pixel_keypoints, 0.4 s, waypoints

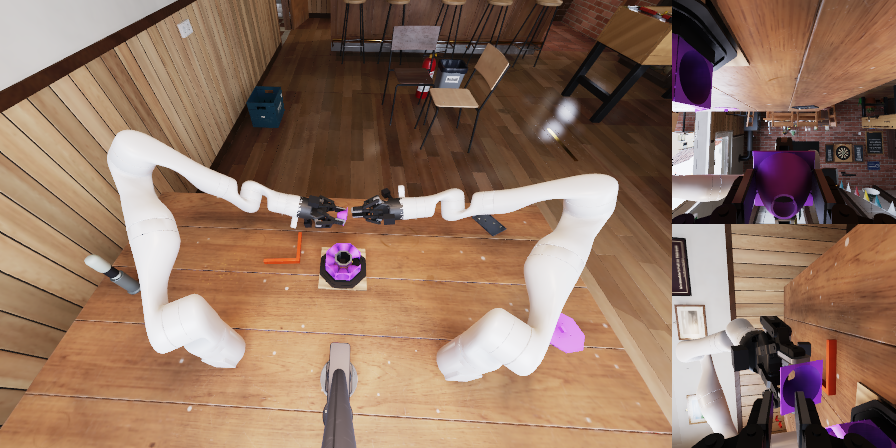R 81 -42 868, -98 7 17, 18 62 77, 18. L 11 -31 886, 96 20 18, 5 -79 62, 45. Camera 819, 0 -62 -79

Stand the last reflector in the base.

R548478505513476505514487505 L469475500502478496502494504
